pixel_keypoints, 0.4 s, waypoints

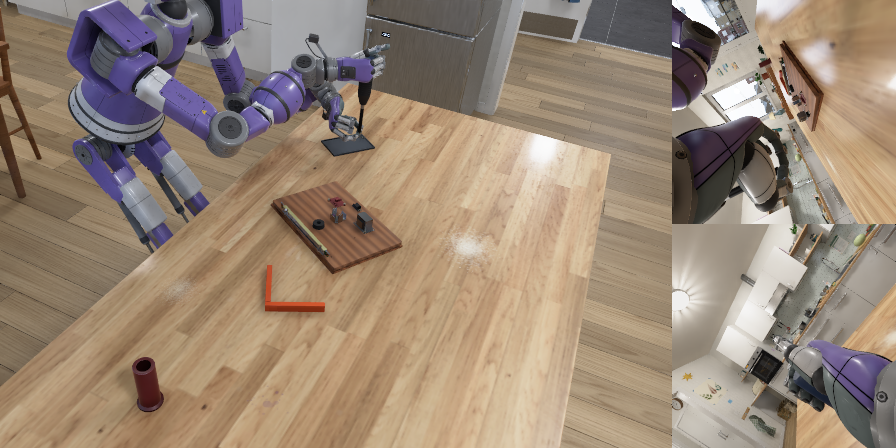R 126 -458 1590, 70 -45 55, 71 45 -54, 0, tips 66 95 80, 21 38 78, 5 35 75, -11 33 73. L 74 -257 1686, 85 48 -20, 46 -50 74, 0, tips 17 -39 106, 22 -51 108, 7 -45 63, -10 -44 55. Base. Camera 1717, 8 -78 -62

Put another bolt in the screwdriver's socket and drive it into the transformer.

R515267500542246500548250500t499500500i501502494m501503494r500501495 L489339501526365501523369501t500495497i499506496m500500501r500500500 B500500500
